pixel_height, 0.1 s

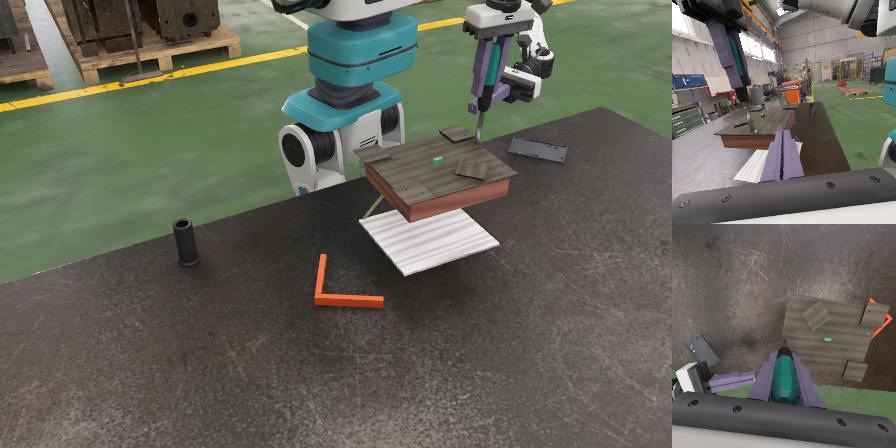R 299 484 1120, -4 100 7, -90 0 -44, 27. L 319 588 1252, -74 14 -66, -67 0 74, 2. Base. Camera 802, 0 59 81, 100 0 0

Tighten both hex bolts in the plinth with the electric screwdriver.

R481085320500500500473 L474106214500500500498 B500500500
